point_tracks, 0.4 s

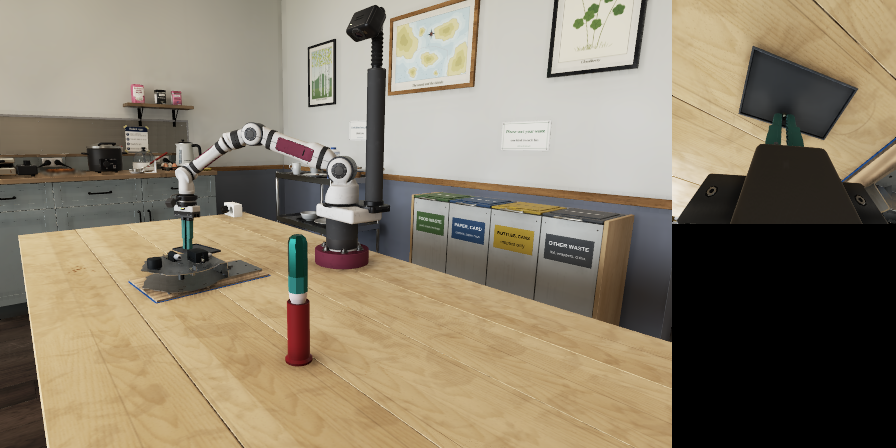R -507 74 1454, -3 99 13, 91 8 -40, 6. Camera 377, 1 -98 -19
0: (186.1, 209.5, 1.439)
1: (183.7, 244.1, 1.460)
2: (189.7, 244.9, 1.449)

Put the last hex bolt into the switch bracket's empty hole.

0: (186.3, 211.4, 1.440)
1: (184.1, 245.9, 1.461)
2: (189.6, 246.7, 1.450)
